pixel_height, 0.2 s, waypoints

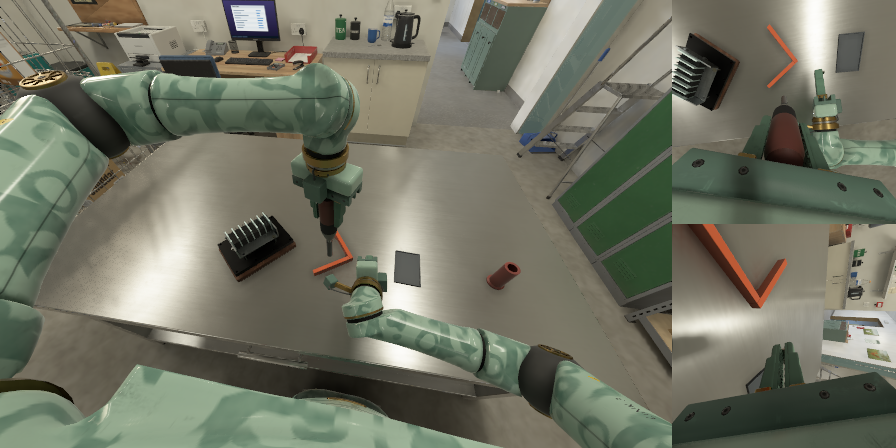R 92 541 320, 18 48 86, -7 -86 50, 5. L -16 330 299, 0 100 0, 86 0 -50, 37. Base. Head 10 50. Camera 626, 0 77 64, 100 0 0

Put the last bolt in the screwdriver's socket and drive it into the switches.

R363261089507481478502 L327214298500500500490
